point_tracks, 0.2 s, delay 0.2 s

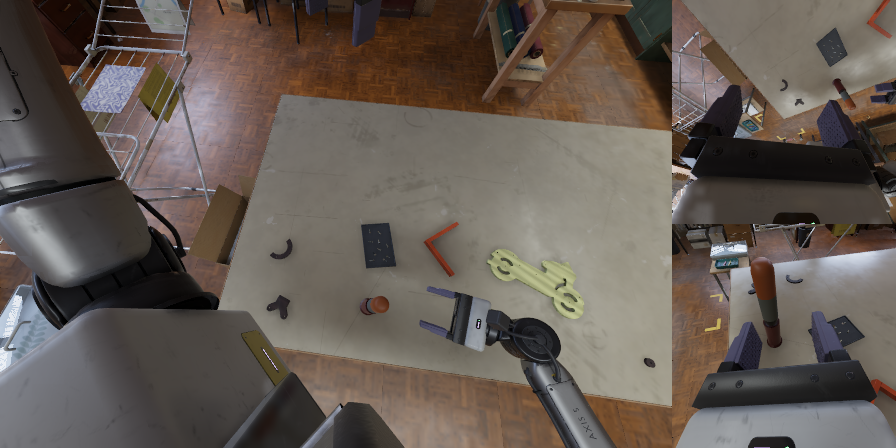R 201 180 488, -91 -21 35, 29 -94 18, 63. L 5 -314 342, -1 36 93, 67 69 -27, 94. Base. Head 48 69. Camera 723, 0 -36 -93
0: (492.9, 327.3, 0.445)
1: (424.3, 326.1, 0.480)
2: (432.6, 287.3, 0.495)
10: (340.7, -129.6, 0.230)
11: (365.2, 32.3, 0.327)
12: (314.0, -1.6, 0.357)
base: (0.000, 0.000, 0.000)
head: (0.836, 1.200)

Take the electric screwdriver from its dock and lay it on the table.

0: (450.9, 331.4, 0.520)
1: (395.4, 330.3, 0.522)
2: (404.1, 294.9, 0.550)
10: (340.9, -130.3, 0.229)
11: (365.3, 32.0, 0.326)
12: (314.1, -1.9, 0.356)
